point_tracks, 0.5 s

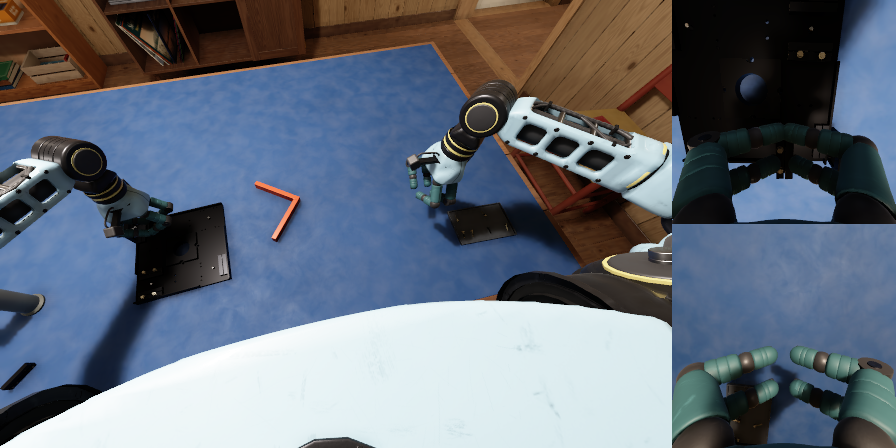R 191 -69 587, -20 49 85, -31 -85 42, 10, tips 19 -13 109, 19 13 109, -19 13 109, -19 -13 109. L -425 14 609, 4 55 84, -96 26 -13, 0, tips 19 5 107, 19 -6 108, -19 -11 109, -19 12 109. Base. Camera 1361, 0 -44 -90
0: (449.5, 154.5, 0.485)
1: (422.1, 197.8, 0.581)
2: (416.2, 187.2, 0.593)
3: (0.019, -0.013, 0.109)
4: (0.019, 0.013, 0.109)
5: (-0.019, 0.013, 0.109)
6: (-0.019, -0.013, 0.109)
10: (116.0, 196.7, 0.509)
11: (149.6, 230.1, 0.608)
12: (158.5, 227.8, 0.610)
13: (0.019, 0.005, 0.107)
14: (0.019, -0.006, 0.108)
15: (-0.019, -0.011, 0.109)
16: (-0.019, 0.012, 0.109)
base: (0.000, 0.000, 0.000)

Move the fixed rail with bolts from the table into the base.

0: (449.6, 154.5, 0.485)
1: (422.2, 197.8, 0.581)
2: (416.2, 187.1, 0.593)
6: (-0.019, -0.014, 0.109)
10: (114.3, 197.5, 0.510)
11: (147.7, 230.6, 0.609)
12: (156.7, 228.5, 0.612)
13: (0.019, 0.000, 0.104)
14: (0.019, 0.003, 0.101)
15: (-0.019, 0.001, 0.100)
16: (-0.019, 0.001, 0.101)
